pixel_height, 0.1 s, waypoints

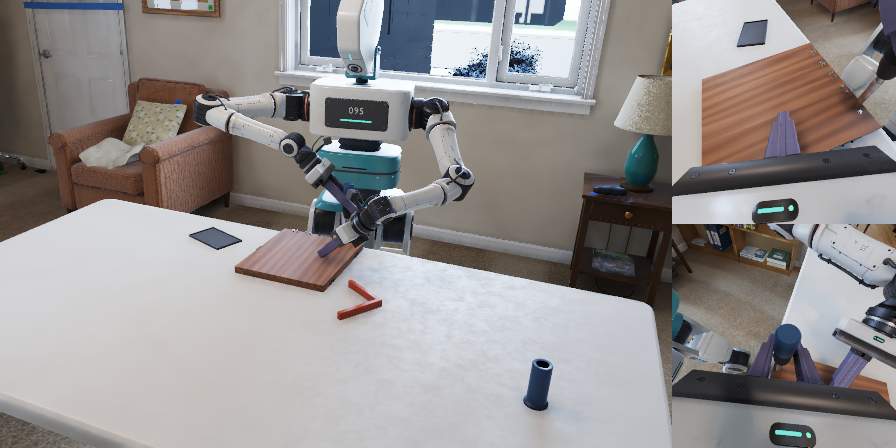R 73 627 1707, 72 67 -17, -22 0 -98, 32. L -14 730 1593, -59 69 43, 59 1 81, 0. Base. Camera 767, 1 37 93, 100 -3 0

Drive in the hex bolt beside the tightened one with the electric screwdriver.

R353207134501502499485 L322252033500500498500 B500500500
